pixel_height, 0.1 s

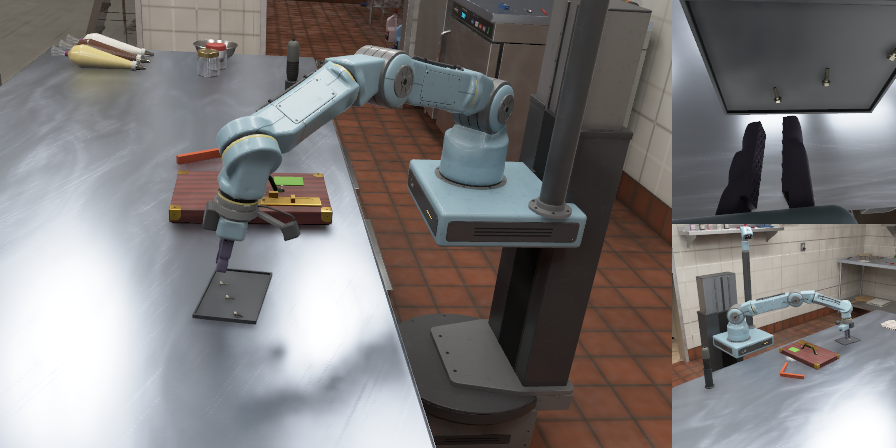R -144 539 968, -20 98 -3, 16 0 -99, 16. Base. Camera 586, 3 43 90, 100 -7 0

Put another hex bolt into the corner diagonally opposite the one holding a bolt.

R219272032500502500500 B500500500
